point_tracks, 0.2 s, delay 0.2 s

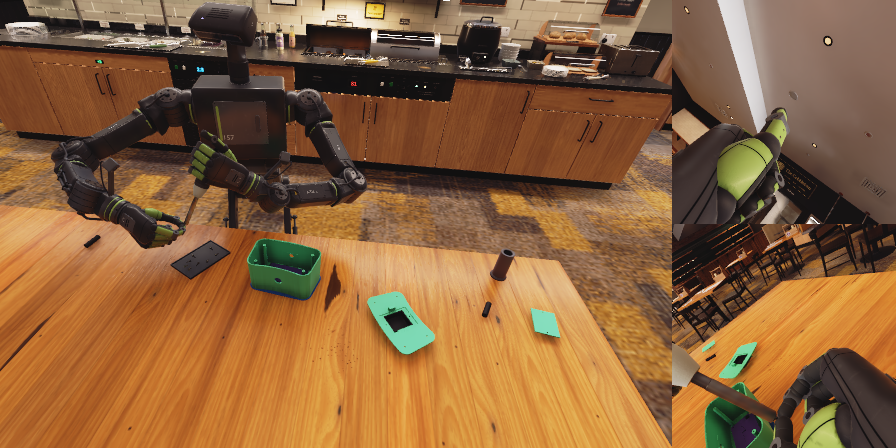R -365 10 852, 77 12 63, 46 57 -68, 0, tips 17 39 107, 19 51 108, 6 45 63, -10 43 56, -22 42 51. L -326 -186 811, -80 -58 13, 20 -5 98, 0, tips 54 -100 78, 22 -41 76, 5 -36 73, -11 -33 72, -28 -43 77. Base. Camera 748, 5 -80 -59
0: (128.8, 220.7, 0.777)
1: (184.2, 224.6, 0.859)
2: (185.7, 229.4, 0.846)
3: (0.017, 0.039, 0.107)
4: (0.019, 0.051, 0.108)
5: (0.006, 0.045, 0.063)
6: (-0.010, 0.043, 0.056)
7: (-0.022, 0.042, 0.051)
10: (233.9, 171.7, 0.795)
11: (196.7, 143.4, 0.821)
12: (191.6, 141.9, 0.802)
13: (0.054, -0.100, 0.078)
14: (0.022, -0.041, 0.076)
15: (0.005, -0.036, 0.073)
16: (-0.011, -0.033, 0.072)
17: (-0.028, -0.043, 0.077)
base: (0.000, 0.000, 0.000)

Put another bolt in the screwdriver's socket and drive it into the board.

0: (129.1, 228.4, 0.784)
1: (185.3, 224.8, 0.860)
2: (187.0, 229.1, 0.846)
3: (0.019, 0.049, 0.101)
4: (0.021, 0.042, 0.102)
7: (-0.021, 0.041, 0.051)
10: (233.8, 171.5, 0.795)
11: (196.6, 143.2, 0.821)
12: (191.5, 141.7, 0.801)
13: (0.055, -0.100, 0.078)
14: (0.022, -0.042, 0.073)
15: (0.005, -0.038, 0.069)
16: (-0.011, -0.034, 0.069)
17: (-0.028, -0.043, 0.075)
